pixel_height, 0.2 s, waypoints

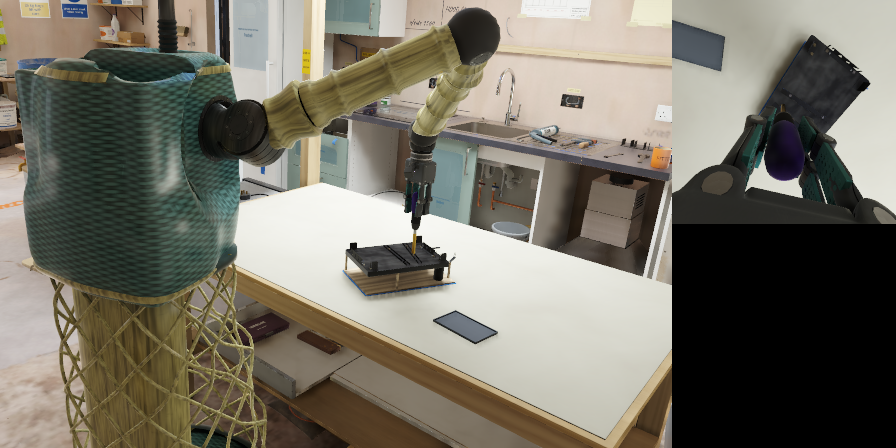R 266 548 1697, 0 100 1, -62 0 79, 32. Base. Camera 800, 1 34 94, 100 -4 0

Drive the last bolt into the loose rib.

R416210244500500500468 B500500500
